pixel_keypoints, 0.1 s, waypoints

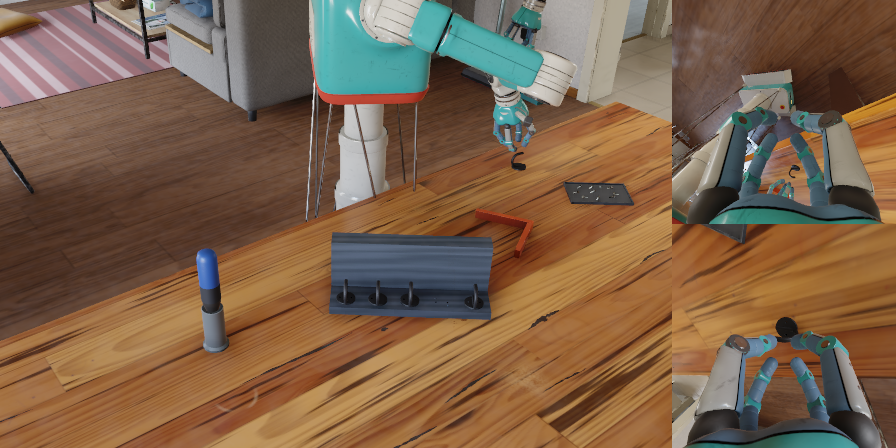R 456 -206 1928, 29 75 60, -86 -6 50, 26, tips 0 -20 123, 19 0 123, 0 20 123, -20 0 123. L 512 -497 2187, -30 84 46, 72 -12 68, 26, tips 0 19 123, 19 0 123, 0 -20 123, -19 0 123. Base. Camera 1702, 0 -84 -54

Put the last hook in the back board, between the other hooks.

R671331508686390509671389507t500499500i499500500m500499500r500500500 L693181500679242499672241501t500499500i499500500m500500500r500500500 B500500500
